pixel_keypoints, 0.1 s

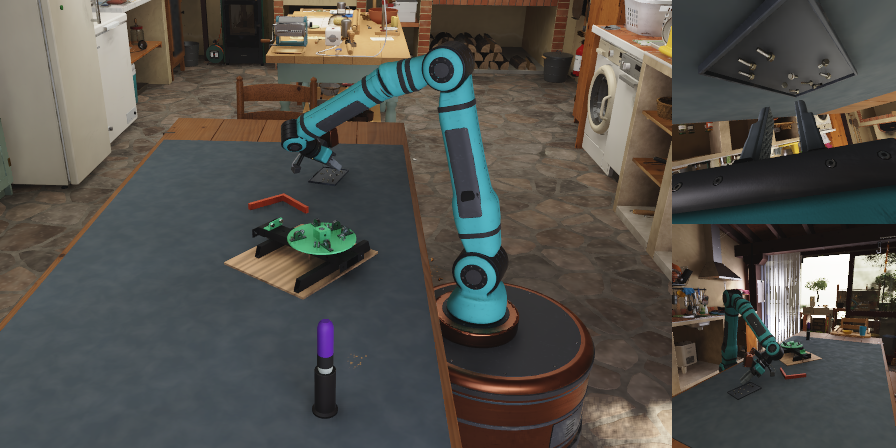R -5 -199 2290, 56 35 75, -68 -32 66, 26. Base. Camera 846, 1 -90 -43

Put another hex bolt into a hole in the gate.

R477393508502417506494411506
